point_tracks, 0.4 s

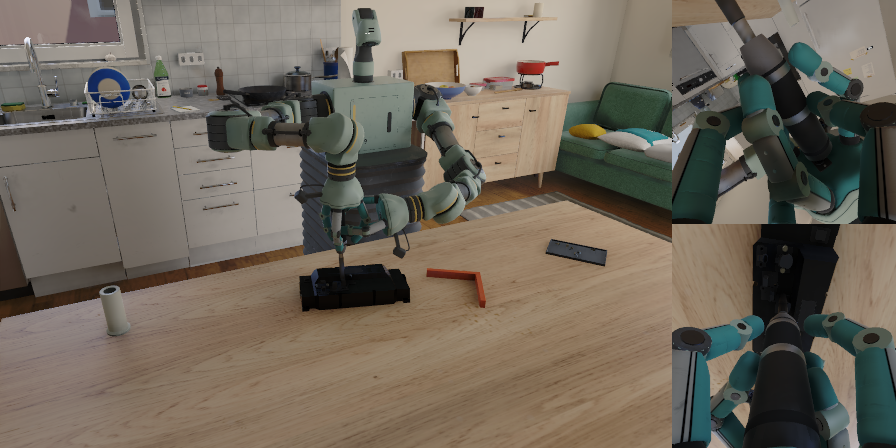R 15 33 1072, 2 90 45, 25 -44 86, 40, tips 0 -28 146, 25 14 146, -24 13 146. L 12 0 1064, -98 20 -7, 16 43 -89, 20, tips 0 30 145, 8 -9 142, -7 -9 142. Base. Camera 625, -1 -91 -41
0: (340.7, 188.3, 1.019)
1: (338.3, 244.3, 1.046)
2: (344.8, 231.9, 1.098)
3: (0.000, -0.028, 0.146)
4: (0.025, 0.014, 0.146)
5: (-0.024, 0.013, 0.146)
10: (392.5, 212.1, 1.073)
11: (341.9, 226.8, 1.047)
12: (338.9, 219.0, 1.082)
13: (0.000, 0.030, 0.145)
14: (0.008, -0.009, 0.142)
15: (-0.007, -0.009, 0.142)
base: (0.000, 0.000, 0.000)

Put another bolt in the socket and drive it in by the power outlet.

0: (336.7, 187.6, 1.016)
1: (336.4, 243.9, 1.043)
2: (343.0, 231.0, 1.096)
4: (0.025, 0.014, 0.147)
5: (-0.025, 0.014, 0.146)
10: (392.6, 212.2, 1.073)
11: (341.3, 225.2, 1.053)
12: (339.5, 220.5, 1.075)
13: (-0.001, 0.001, 0.132)
14: (0.011, 0.011, 0.137)
15: (-0.004, 0.011, 0.135)
